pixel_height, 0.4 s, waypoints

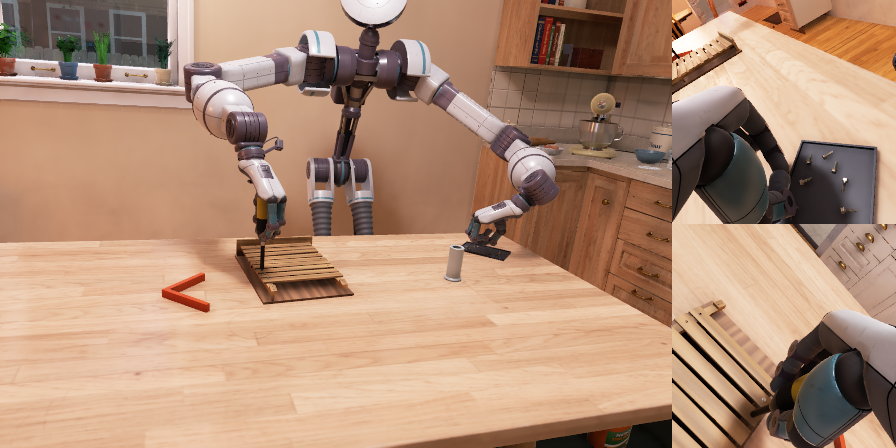R -147 398 1231, -12 99 6, 58 12 -80, 20, tips 22 39 153, 34 78 155, 9 80 154. L 495 508 1573, -7 98 16, 99 5 11, 0, tips 24 -50 133, 28 -64 135, 9 -54 88. Base. Camera 539, 2 29 96, 100 -8 0

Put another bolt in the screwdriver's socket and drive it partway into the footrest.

R262230138500500500485t502523492i498491497m499487495 L480245031t500498499i500500499m500500500 B500500500
